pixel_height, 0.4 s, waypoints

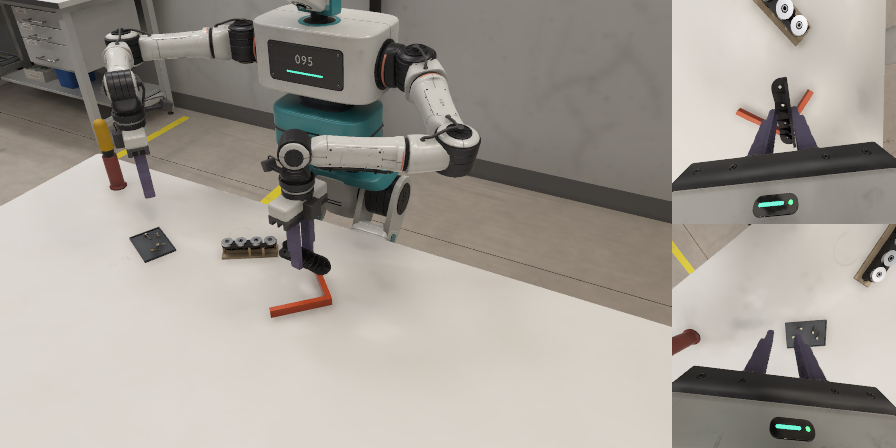R -468 677 1091, 0 100 0, 39 0 -92, 38. L -83 718 866, 0 100 0, 59 0 81, 27. Base. Camera 799, -1 59 81, 100 2 0

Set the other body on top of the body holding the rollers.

R147187122500500500500 L266236082500451501489
